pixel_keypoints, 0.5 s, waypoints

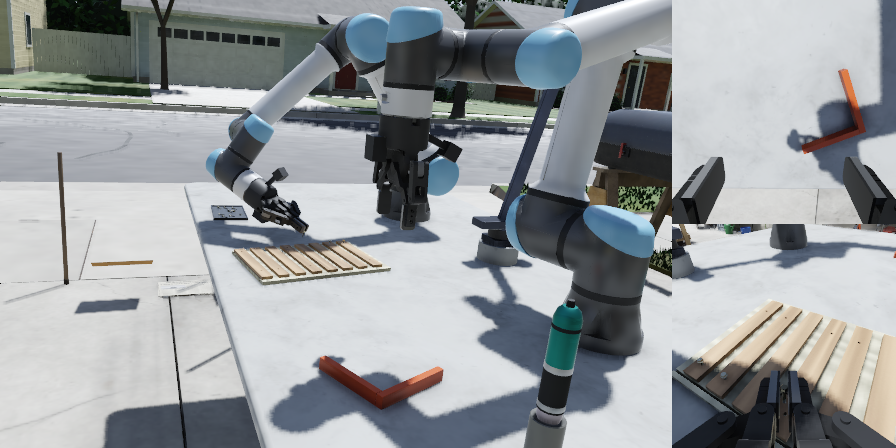R -92 0 1395, 75 56 -34, -52 20 -83, 6. L 91 -16 888, -7 96 26, 31 27 -91, 85. Camera 443, 7 -96 -26

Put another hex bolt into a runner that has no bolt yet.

R426468504463508501459510505 L566367500573498497545470502
